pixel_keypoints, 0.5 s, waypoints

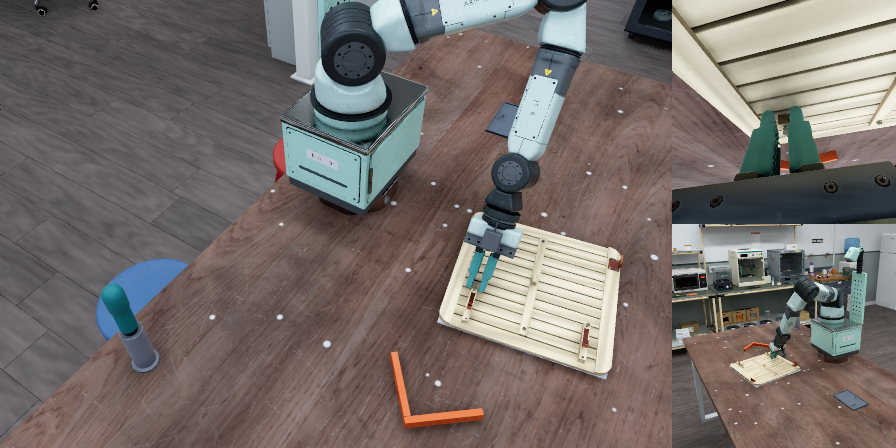R 275 113 1081, -25 93 28, 90 33 -30, 14. Camera 903, 0 -68 -73

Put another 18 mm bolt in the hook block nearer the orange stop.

R671459491646545487663550495
